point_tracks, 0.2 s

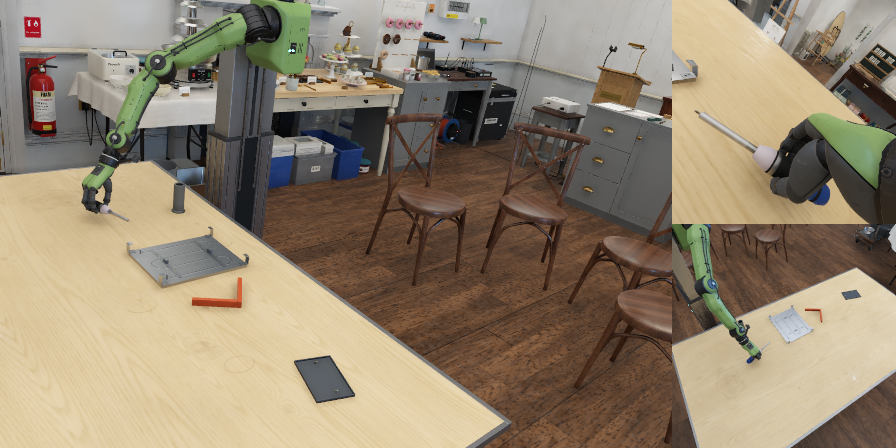R -769 -56 1940, -10 90 42, -50 32 -80, 25, tips 16 28 123, 24 69 125, 7 68 125, -10 43 56. Base. Camera 1657, 15 -90 -40
0: (96.3, 171.3, 1.889)
1: (104.4, 203.8, 1.958)
2: (93.1, 208.0, 1.922)
3: (0.016, 0.028, 0.123)
4: (0.024, 0.069, 0.125)
5: (0.007, 0.068, 0.125)
6: (-0.010, 0.043, 0.056)
base: (0.000, 0.000, 0.000)

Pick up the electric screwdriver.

0: (95.2, 171.1, 1.898)
1: (101.8, 204.4, 1.960)
2: (93.9, 207.0, 1.936)
3: (0.018, 0.054, 0.114)
4: (0.021, 0.056, 0.121)
5: (0.006, 0.056, 0.120)
6: (-0.010, 0.042, 0.056)
